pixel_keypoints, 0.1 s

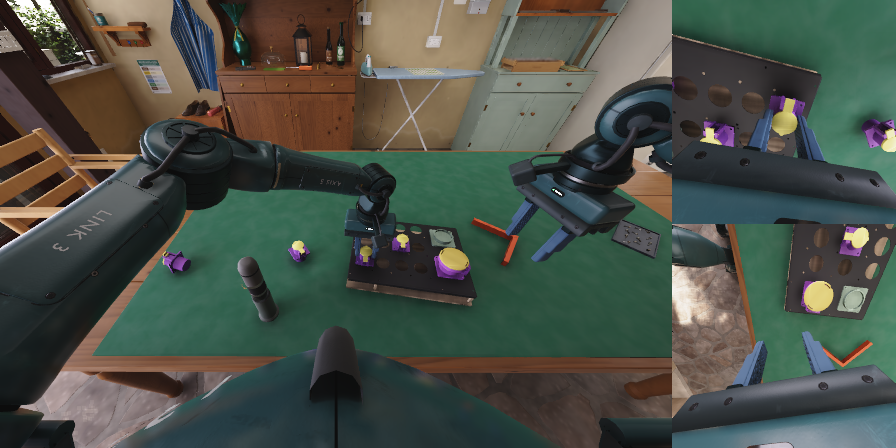R 332 30 388, 0 72 69, -18 -68 71, 50. L 78 71 579, 0 72 69, -99 -11 12, 31. Base. Head 0 44. Camera 533, 0 -72 -70

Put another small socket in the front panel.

L533491510525542505533542512 B500500500
